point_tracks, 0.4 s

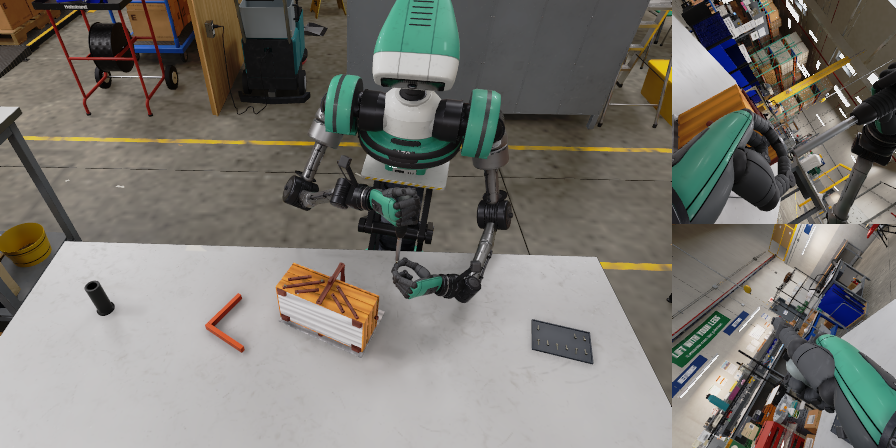R 211 -67 1024, 97 -23 -8, 8 62 -78, 0, tips 67 95 79, 21 34 73, 5 30 62, -11 29 60, -28 39 70. L 151 102 1177, -78 -60 21, 56 -49 67, 0, tips 19 -41 106, 19 -53 107, 6 -45 63, -10 -43 56, -22 -41 51. Base. Camera 1053, -1 -73 -69
0: (375.9, 205.6, 1.034)
1: (426.3, 191.1, 1.032)
2: (428.4, 196.0, 1.017)
3: (0.067, 0.095, 0.079)
4: (0.021, 0.034, 0.073)
5: (0.005, 0.030, 0.062)
6: (-0.011, 0.029, 0.060)
7: (-0.028, 0.039, 0.070)
10: (430.1, 290.9, 1.152)
11: (394.3, 260.0, 1.184)
12: (390.7, 264.2, 1.170)
13: (0.019, -0.041, 0.106)
14: (0.019, -0.053, 0.107)
15: (0.006, -0.045, 0.063)
16: (-0.010, -0.043, 0.056)
17: (-0.022, -0.041, 0.051)
base: (0.000, 0.000, 0.000)

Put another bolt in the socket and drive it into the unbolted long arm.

0: (375.9, 205.2, 1.034)
1: (426.4, 190.8, 1.032)
2: (428.5, 195.8, 1.016)
3: (0.064, 0.096, 0.080)
4: (0.021, 0.036, 0.068)
5: (0.005, 0.032, 0.059)
6: (-0.011, 0.030, 0.058)
7: (-0.028, 0.040, 0.068)
10: (429.8, 290.7, 1.152)
11: (394.1, 259.7, 1.183)
12: (390.6, 263.8, 1.169)
13: (0.020, -0.047, 0.103)
14: (0.020, -0.048, 0.105)
15: (0.006, -0.044, 0.063)
16: (-0.010, -0.042, 0.056)
17: (-0.021, -0.041, 0.051)
